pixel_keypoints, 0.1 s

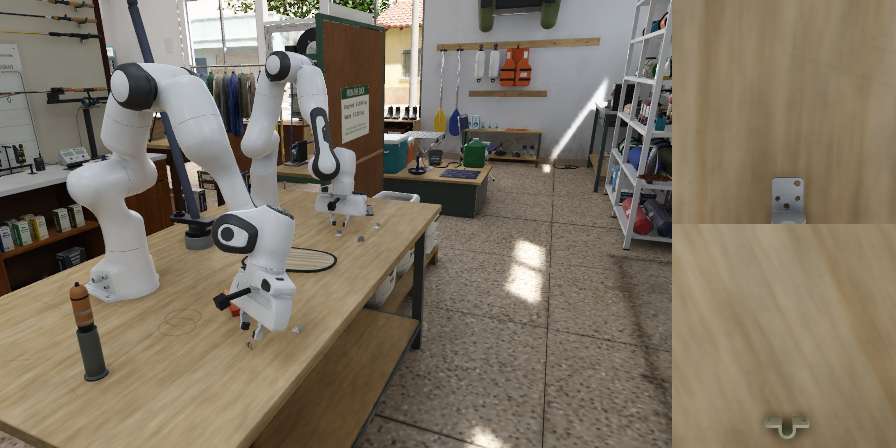R -194 241 1048, -25 96 9, -65 -24 72, 41. L 13 -4 1762, -8 99 8, -93 -11 36, 34. Camera 605, -2 -95 -32

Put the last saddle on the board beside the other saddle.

R427583502422665501408650501 L505451500496496500509498500
